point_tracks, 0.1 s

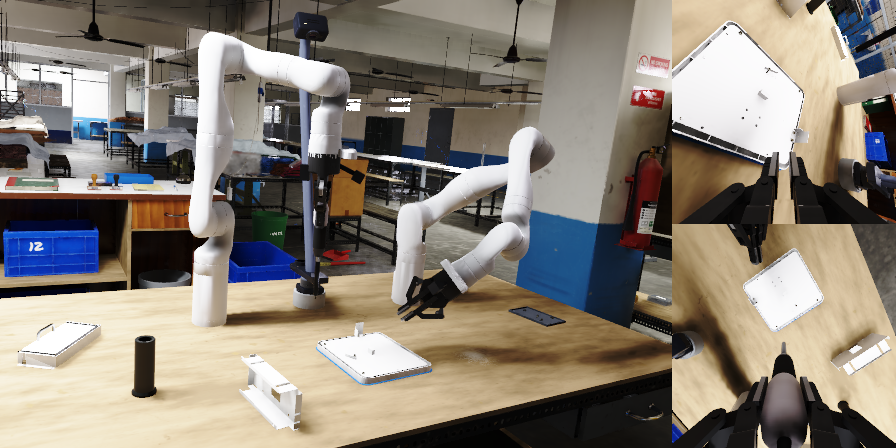R -36 -18 1272, -7 98 18, -3 18 -98, 34. L 183 224 1384, -80 58 13, -52 -79 32, 11. Camera 551, 8 -98 -18
0: (323.0, 164.0, 1.250)
1: (320.3, 213.4, 1.298)
2: (318.9, 217.2, 1.245)
10: (445.8, 284.0, 1.369)
11: (403.3, 305.6, 1.389)
12: (410.2, 315.8, 1.379)

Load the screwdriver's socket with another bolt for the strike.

0: (303.8, 162.8, 1.225)
1: (300.9, 214.4, 1.256)
2: (300.0, 215.8, 1.237)
10: (437.5, 281.8, 1.355)
11: (397.2, 307.6, 1.375)
12: (405.2, 317.1, 1.369)
